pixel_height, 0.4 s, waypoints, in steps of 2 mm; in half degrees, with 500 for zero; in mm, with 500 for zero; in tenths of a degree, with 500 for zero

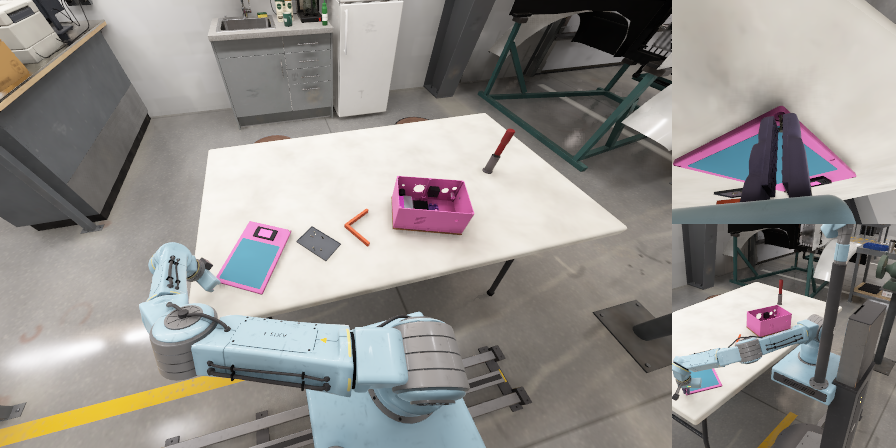R -424 778 392, 14 96 22, -79 -3 61, 6. Base. Camera 1564, 0 78 63, 100 0 0

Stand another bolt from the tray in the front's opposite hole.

R210278392518500486494 B500500500
